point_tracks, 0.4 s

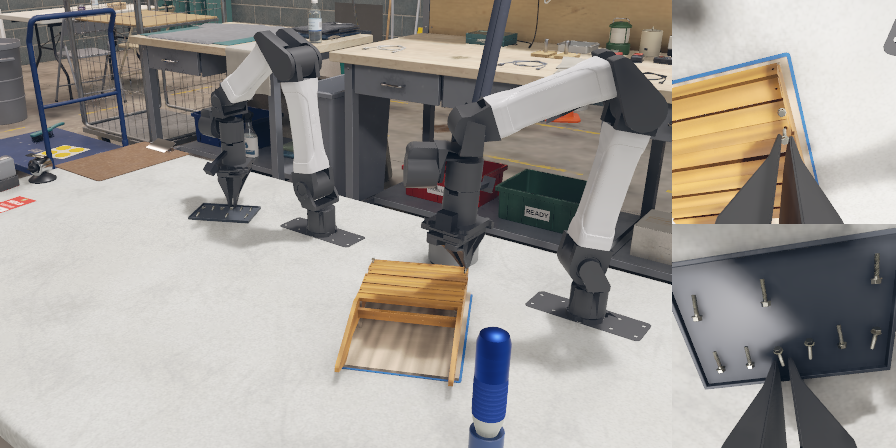R -250 -50 1710, 2 92 38, -99 -3 14, 9. L 222 63 1214, -4 92 38, 78 27 -57, 6. Camera 618, -2 -92 -38
0: (227.4, 154.5, 1.664)
1: (237.2, 202.5, 1.708)
2: (225.5, 202.1, 1.712)
10: (472.8, 194.2, 1.168)
11: (471.3, 262.3, 1.207)
12: (457.9, 257.7, 1.221)

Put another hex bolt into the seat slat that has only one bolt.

10: (471.3, 195.8, 1.170)
11: (470.2, 263.4, 1.209)
12: (458.9, 259.7, 1.222)
